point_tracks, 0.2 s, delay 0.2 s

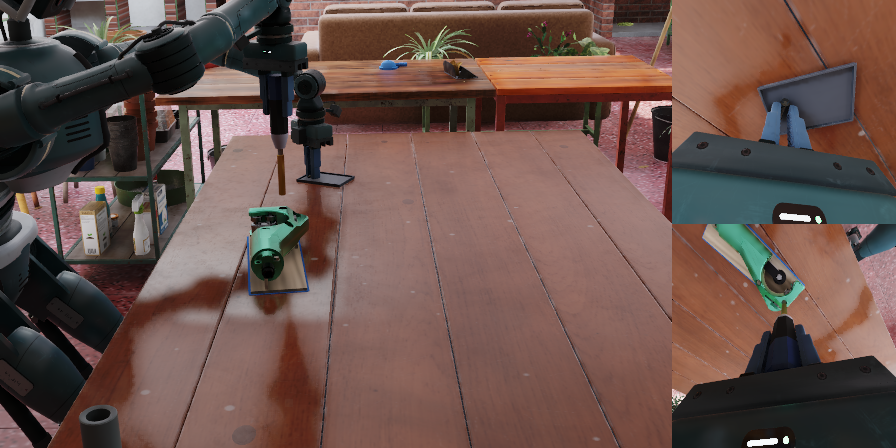R -107 -211 1585, 2 94 34, -87 -14 47, 31. L -54 -121 2038, 3 94 34, 57 27 -78, 11. Base. Camera 591, -2 -94 -34
0: (273.5, 41.4, 1.545)
1: (288.6, 108.9, 1.573)
2: (264.9, 106.6, 1.597)
10: (310.2, 121.6, 1.997)
11: (315.6, 173.0, 2.026)
12: (308.4, 170.1, 2.050)
base: (0.000, 0.000, 0.000)

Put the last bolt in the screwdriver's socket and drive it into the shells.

0: (273.3, 40.7, 1.544)
1: (281.1, 107.6, 1.580)
2: (271.9, 106.7, 1.590)
10: (310.1, 122.0, 1.997)
11: (314.3, 172.9, 2.031)
12: (309.6, 171.0, 2.046)
